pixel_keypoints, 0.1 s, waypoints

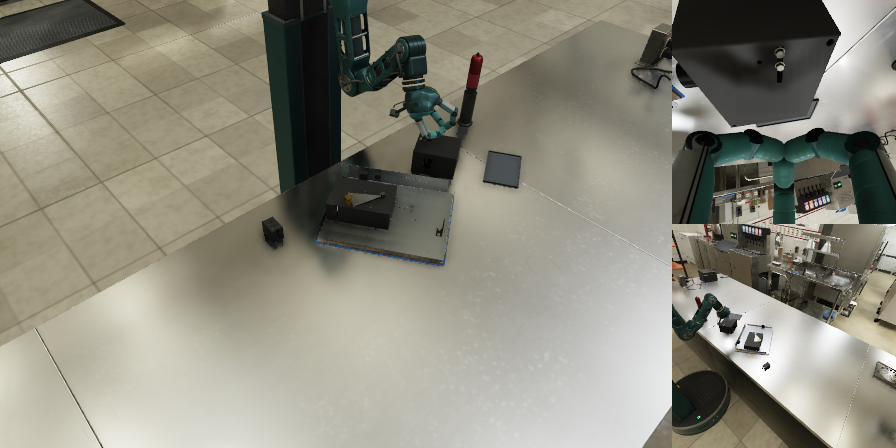R 302 -258 1437, 67 56 48, 58 -80 13, 1, tips 0 -8 135, 7 4 134, -8 5 134. Base. Camera 932, 0 -72 -69

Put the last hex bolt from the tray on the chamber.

R577313513607357497611352493t500504498i487495489m513494489 B500500500
